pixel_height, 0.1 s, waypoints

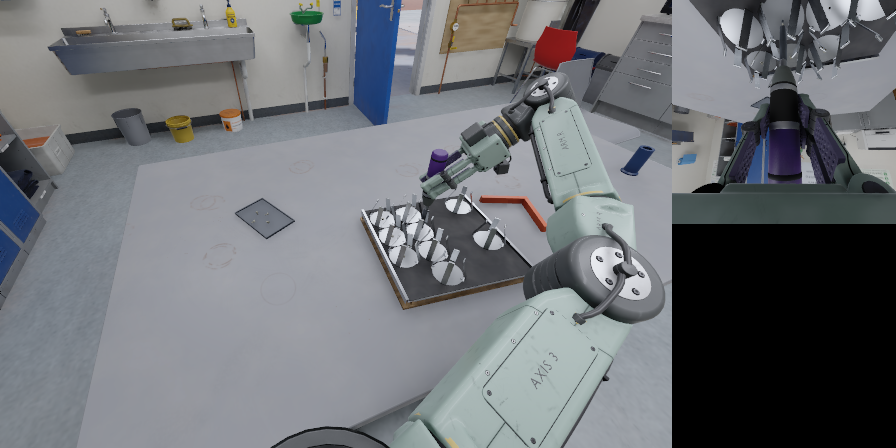R 206 359 534, -72 69 -1, 0 -2 -100, 32. Base. Camera 537, 0 67 74, 100 0 0

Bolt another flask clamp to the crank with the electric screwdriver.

R429183171500500500488 B500500500
